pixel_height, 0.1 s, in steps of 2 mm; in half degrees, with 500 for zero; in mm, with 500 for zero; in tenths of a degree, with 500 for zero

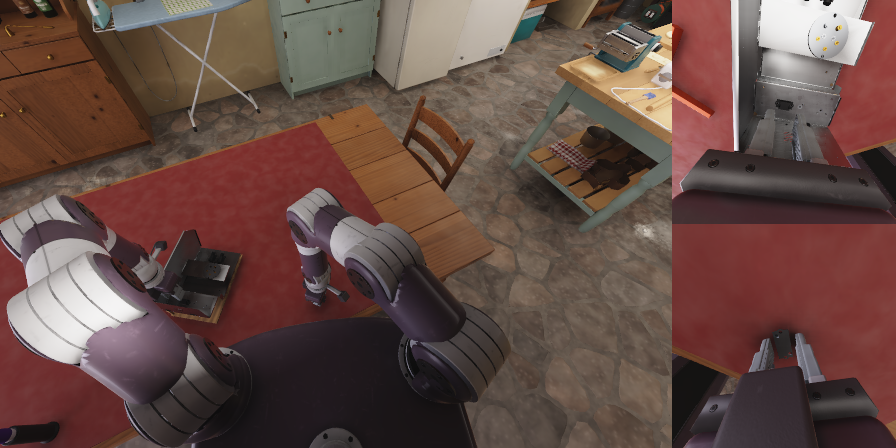R -53 937 312, -1 100 0, 33 0 94, 33. L -472 822 282, 0 100 -1, 99 0 -17, 27. Base. Camera 1717, 0 84 54, 100 0 0

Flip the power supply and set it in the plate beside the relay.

R319296389500500500500 L173293447 B500500500
